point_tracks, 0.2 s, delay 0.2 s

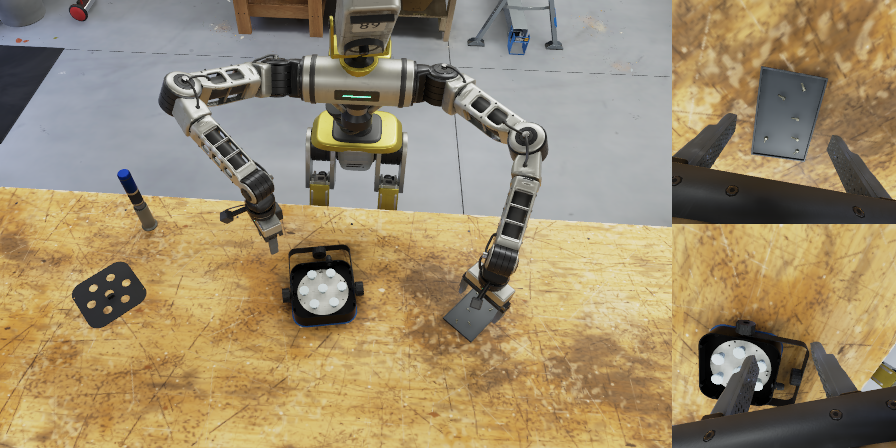R -174 41 1282, 1 60 80, -51 -69 52, 58. L 367 203 1282, -1 58 81, -65 -62 44, 100. Base. Camera 1245, 0 -59 -81
0: (261.2, 210.3, 1.186)
1: (273.9, 250.0, 1.262)
2: (260.7, 228.6, 1.303)
10: (490.4, 279.3, 1.185)
11: (460.6, 286.6, 1.309)
12: (496.8, 319.0, 1.256)
base: (0.000, 0.000, 0.000)

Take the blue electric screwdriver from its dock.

0: (225.5, 189.8, 1.183)
1: (238.4, 231.5, 1.258)
2: (229.6, 209.1, 1.301)
10: (490.4, 279.4, 1.187)
11: (460.9, 287.1, 1.310)
12: (497.4, 319.1, 1.256)
